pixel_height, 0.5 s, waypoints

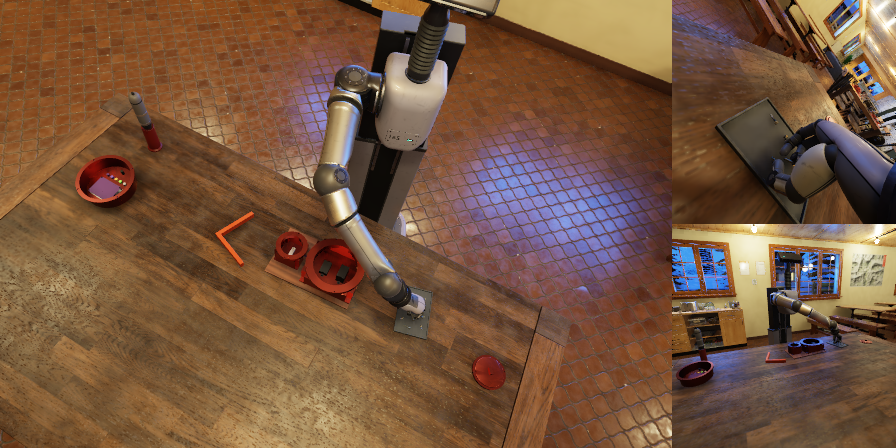R 325 1158 427, -1 100 1, 99 1 -16, 2, tips 15 28 91, 15 50 91, 5 36 62, -8 34 56. Base. Camera 1168, 9 85 52, 100 -10 0

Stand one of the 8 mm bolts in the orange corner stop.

R406309002500500500501t499500499i500500500m500500500r500500500 B500500500
